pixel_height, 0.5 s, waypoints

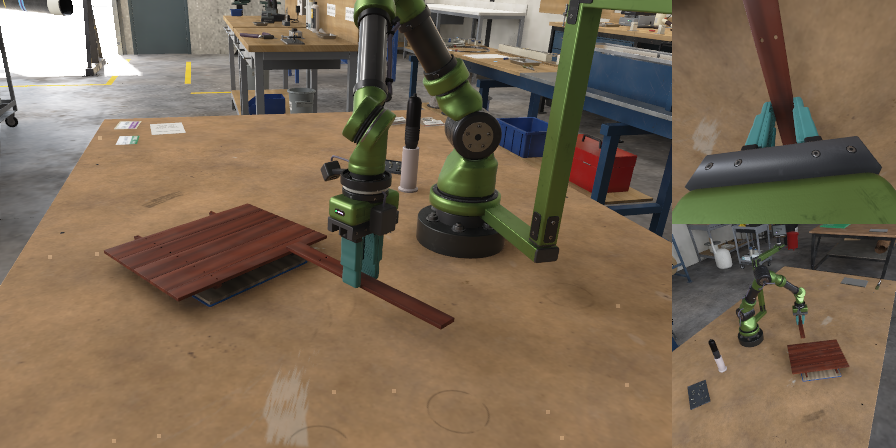R 44 389 721, -1 100 -1, 72 1 69, 28. Camera 459, 1 40 92, 100 -2 0

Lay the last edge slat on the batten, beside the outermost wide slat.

R335260077500571502491
